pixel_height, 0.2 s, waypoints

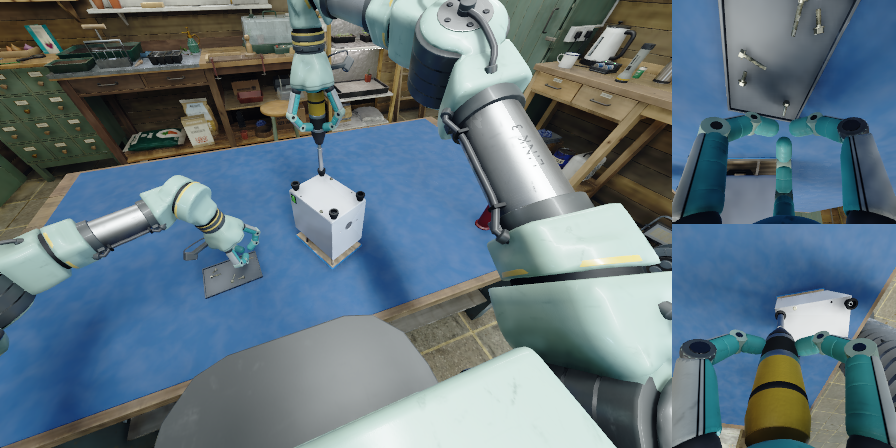R -44 246 535, 4 100 0, 7 0 -100, 31, tips 0 -30 134, 21 9 133, -15 8 131. L -248 531 388, 20 97 17, -93 14 33, 14, tips 0 15 133, 13 -7 133, -13 -7 133. Base. Head -19 47. Camera 568, 0 73 68, 100 0 0

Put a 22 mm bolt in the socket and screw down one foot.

R315127323500500500485t500515492i480487484m516489486 L246251038500500500501t500500500i500501501m500499500 B500500500 E501500
